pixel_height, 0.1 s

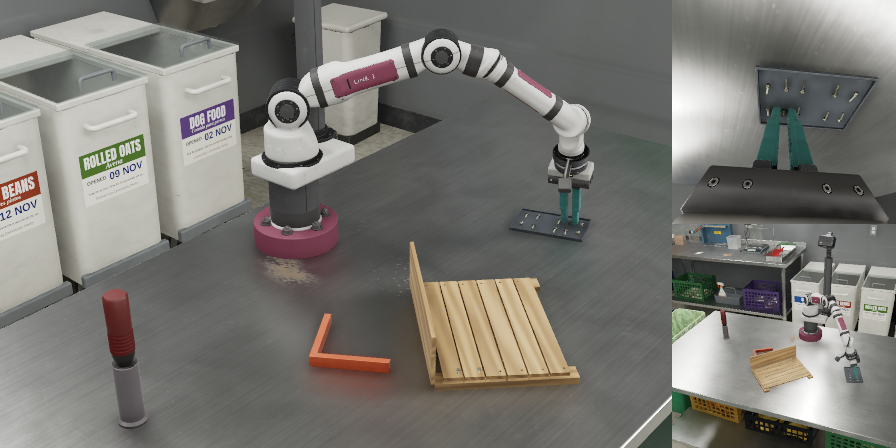R 451 931 1829, 11 96 25, -91 0 42, 10. Camera 952, -1 45 89, 100 3 0

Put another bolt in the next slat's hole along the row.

R569218016500500500500
